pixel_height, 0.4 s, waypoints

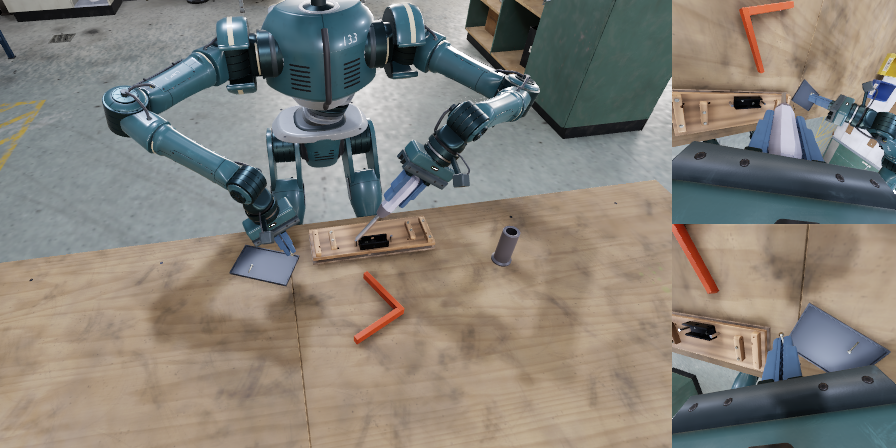R -125 739 669, 30 95 4, -86 29 -41, 2. L 116 601 684, -59 80 -11, -79 -60 -12, 29. Base. Camera 819, -1 70 71, 100 2 0

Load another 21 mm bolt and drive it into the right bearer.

R307245090480446474498 L395197217500500500471 B500500500
